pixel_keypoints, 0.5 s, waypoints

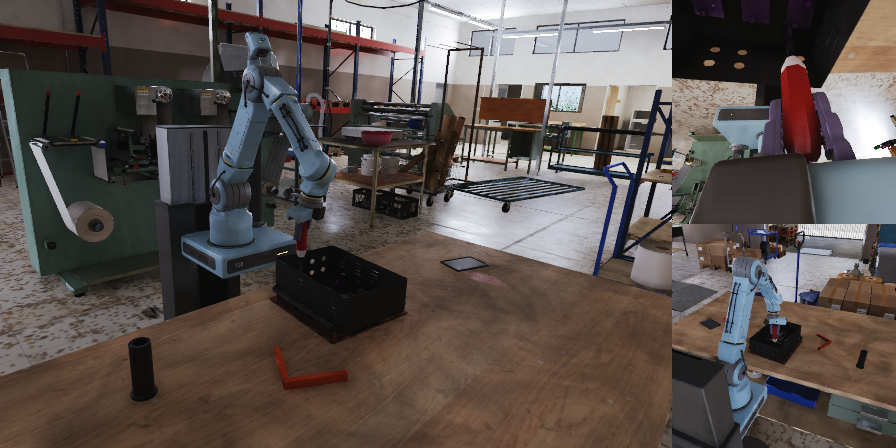R -91 26 1220, -22 90 37, -51 22 -83, 27. Base. Camera 559, 4 -96 -28

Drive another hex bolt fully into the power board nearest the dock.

R476457502469514493465516511 B500500500
